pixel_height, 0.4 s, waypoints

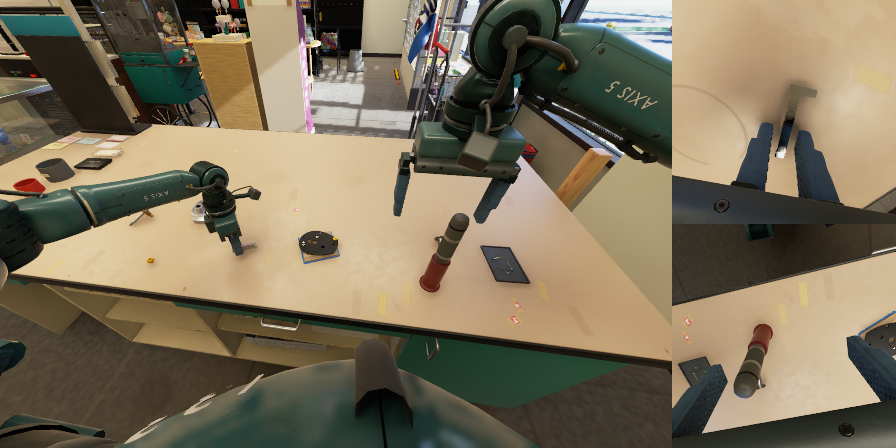R 155 231 273, 0 100 0, -99 0 13, 110. L -265 488 422, 4 100 -8, 45 -9 -89, 22. Base. Camera 506, 0 69 72, 100 0 0

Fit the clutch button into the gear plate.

L237246018500500500478
